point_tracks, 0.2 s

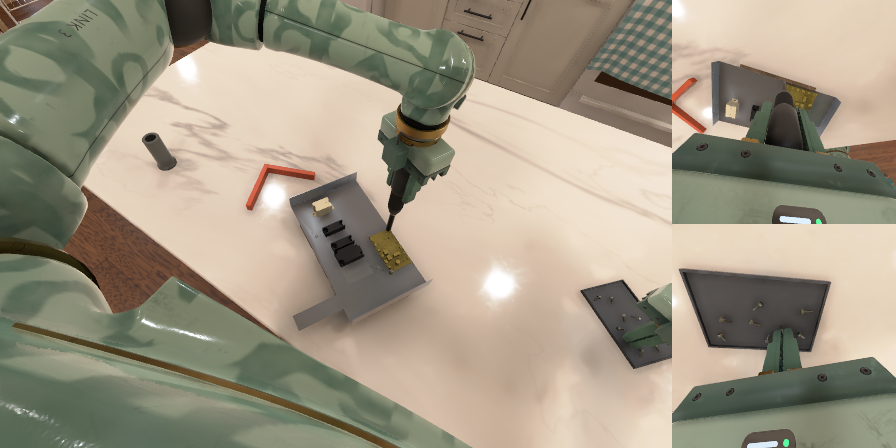R 541 208 560, -7 57 82, 52 73 -46, 2. L 112 -64 532, -2 53 85, 51 73 -45, 34. Base. Head 28 58. Camera 600, 0 -53 -85
0: (704.1, 316.8, 0.461)
1: (628.7, 332.5, 0.565)
2: (640.2, 343.3, 0.555)
10: (416.9, 131.2, 0.430)
11: (409.9, 197.0, 0.519)
12: (390.7, 175.5, 0.544)
base: (0.000, 0.000, 0.000)
head: (0.490, 1.011)

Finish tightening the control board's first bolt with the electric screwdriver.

0: (702.9, 316.9, 0.462)
1: (628.3, 333.0, 0.566)
2: (638.9, 342.9, 0.556)
10: (416.2, 133.0, 0.433)
11: (407.7, 196.0, 0.525)
12: (392.1, 178.5, 0.545)
head: (0.489, 1.011)
